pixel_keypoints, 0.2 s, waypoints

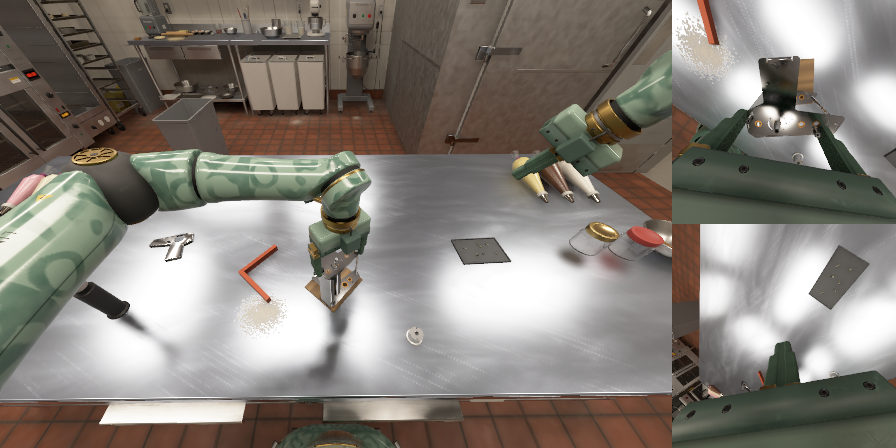R 389 -109 471, -32 37 87, 65 76 -7, 0. L 8 77 496, 0 69 73, 85 -39 37, 99. Base. Head 0 46. Camera 576, 0 -69 -72

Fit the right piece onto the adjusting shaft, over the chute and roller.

R759360501678414501687429500 L503495500526532504477571496 E500500
